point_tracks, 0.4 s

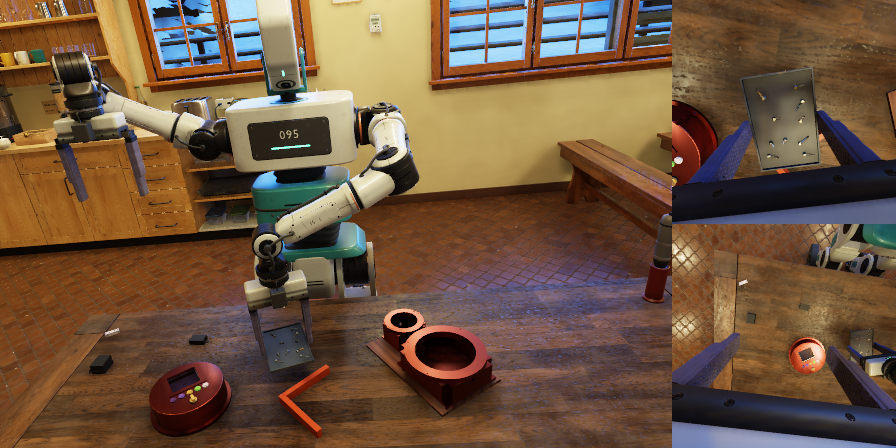R -490 -69 983, 10 91 40, 99 -8 -6, 128. L -114 271 1022, 11 91 39, 96 -20 20, 96. Base. Camera 718, -10 -91 -40
0: (94.4, 137.4, 0.935)
1: (79.4, 194.3, 0.987)
2: (144.3, 188.4, 0.978)
10: (276.8, 297.0, 0.975)
11: (309.7, 335.3, 1.034)
12: (260.0, 348.2, 1.010)
base: (0.000, 0.000, 0.000)

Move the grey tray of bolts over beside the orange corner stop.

0: (94.5, 137.2, 0.935)
1: (79.5, 194.2, 0.988)
2: (144.4, 188.2, 0.978)
10: (265.5, 300.0, 1.016)
11: (295.3, 337.4, 1.074)
12: (251.3, 348.1, 1.053)
